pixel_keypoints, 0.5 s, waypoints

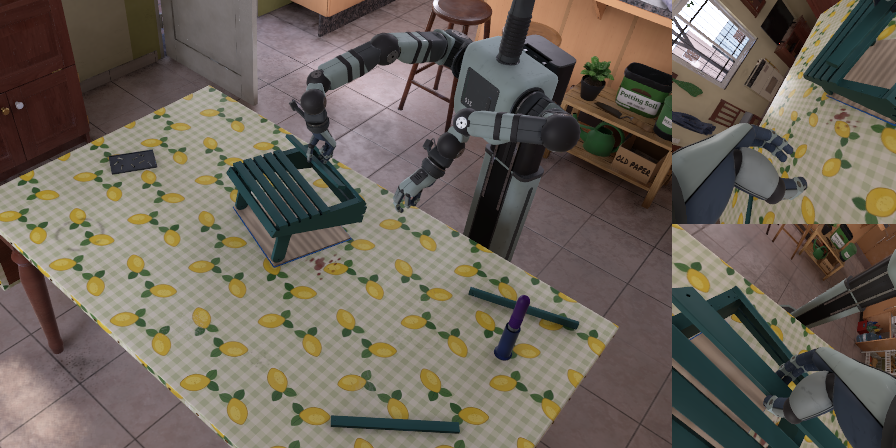R -63 -189 1962, -40 81 42, 78 7 62, 21, tips 13 24 104, 20 58 105, 6 58 105, -9 36 47. L 189 -50 1783, -6 72 69, 87 -30 40, 31, tips 12 -18 104, 20 -61 105, 5 -61 105, -8 -34 55. Base. Camera 1449, 7 -72 -69

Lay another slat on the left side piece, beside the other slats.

R494368514474417518480419514t501514495i499491498m500494498r500500500 L576418500576467499563473501t500500500i500499500m500500500r500500500
